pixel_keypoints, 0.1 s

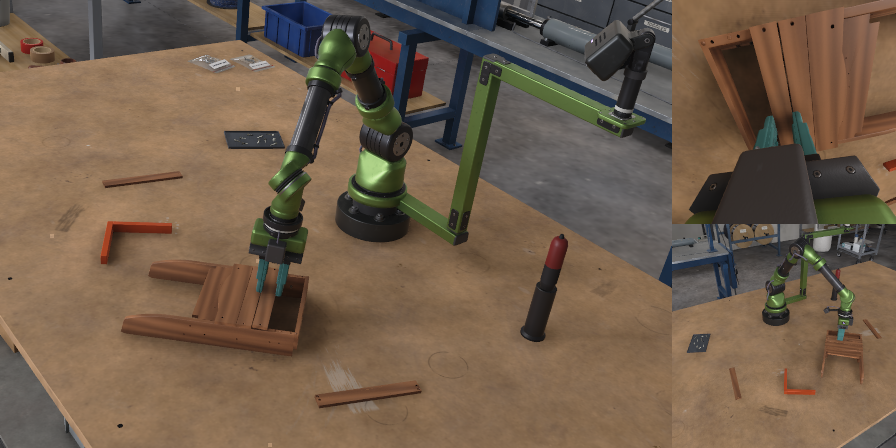R -120 112 1501, -19 84 50, -98 -20 -3, 25. Camera 1696, 11 -85 -51

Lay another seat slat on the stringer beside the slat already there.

R444507500450594500418585500
